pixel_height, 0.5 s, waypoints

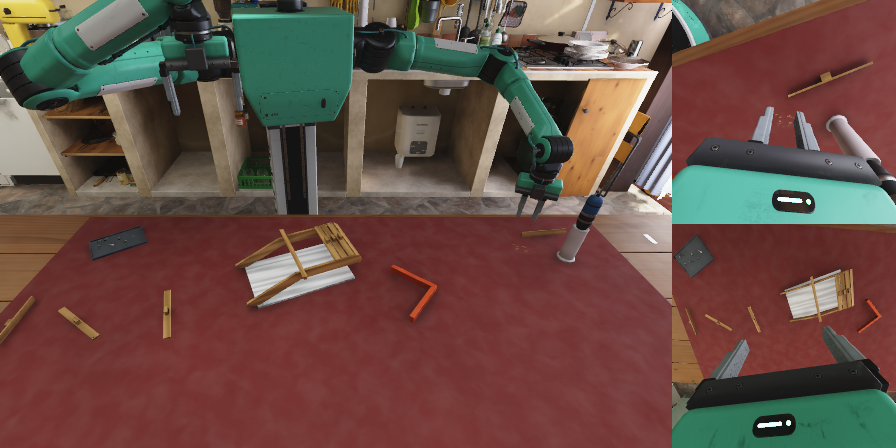R -254 237 710, 0 100 0, 97 0 25, 110. L 582 611 877, 0 100 0, 90 0 -43, 32. Base. Camera 700, 0 60 80, 100 -1 0

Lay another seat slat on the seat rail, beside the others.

R207105464 L548215071500438500500 B500500500
